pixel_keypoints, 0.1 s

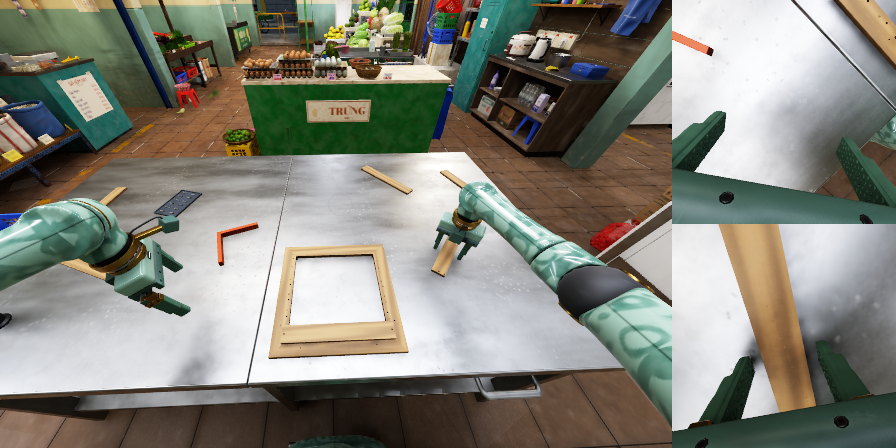R 352 82 702, 0 71 70, 81 41 -42, 62. L -336 134 477, 17 61 77, 53 60 -60, 110. Base. Head -2 45. Camera 566, 0 -71 -71

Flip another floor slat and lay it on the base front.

R626497501598529501624547501 L293551500
